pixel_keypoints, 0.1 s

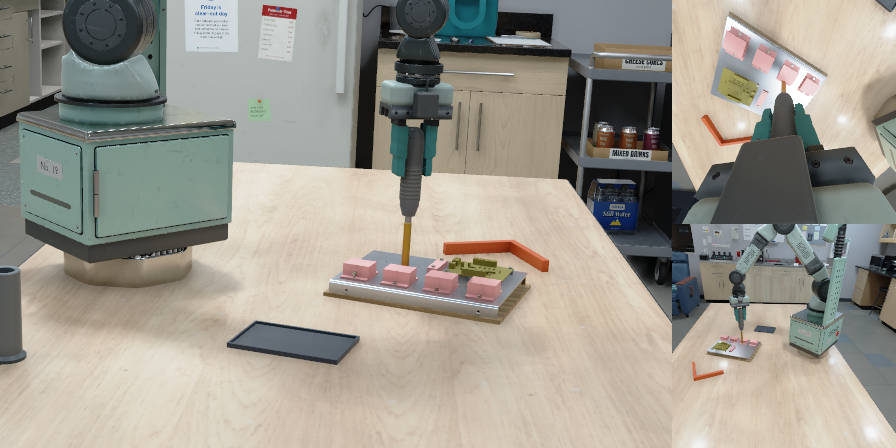R 110 -83 1628, -5 97 24, -95 2 -31, 31. Camera 502, 4 -97 -24

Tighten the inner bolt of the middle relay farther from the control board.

R579294500579416497567417503
